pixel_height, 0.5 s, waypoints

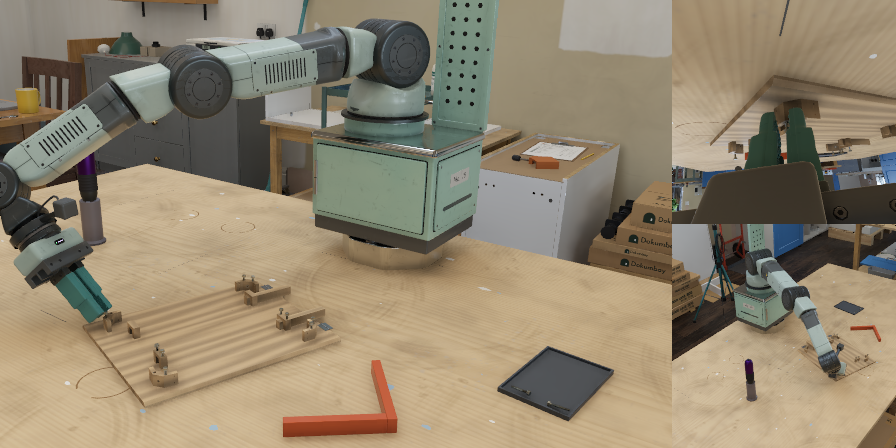R -341 448 898, 63 74 -22, 29 4 96, 10. Camera 485, 1 33 95, 100 -2 0

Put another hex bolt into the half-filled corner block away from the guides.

R095303045
